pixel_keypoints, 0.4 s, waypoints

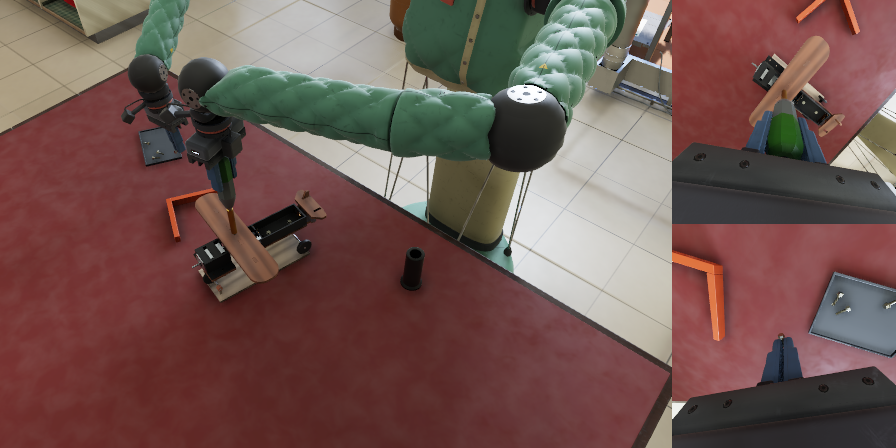R -402 -198 1506, 17 72 67, -72 -37 59, 3. L -212 -87 1115, 0 67 74, 48 -65 59, 33. Camera 1057, 0 -67 -74

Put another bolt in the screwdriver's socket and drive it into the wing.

R327336460354398458349399453 L379358504395423500383441507
